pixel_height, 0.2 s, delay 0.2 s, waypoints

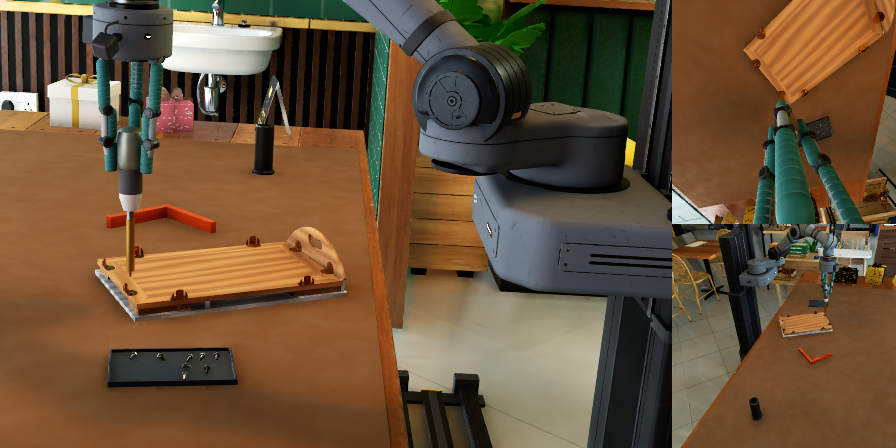R -252 321 1361, -2 100 2, 86 1 51, 37. Base. Camera 528, 2 28 96, 100 -6 0

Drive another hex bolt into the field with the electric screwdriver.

R130166197499500501483 B500500500
